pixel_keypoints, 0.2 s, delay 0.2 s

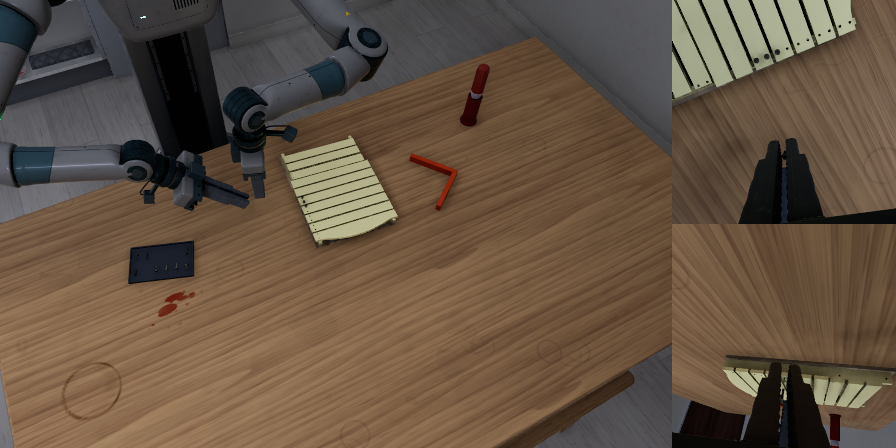R -222 -57 1317, 76 29 58, -14 -80 58, 8. L -180 -78 1301, -1 57 82, 13 82 -56, 6. Base. Camera 1133, 2 -57 -82

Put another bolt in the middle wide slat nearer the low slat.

R342442489384484488382472496 L442399504444455505446445502 B500500500
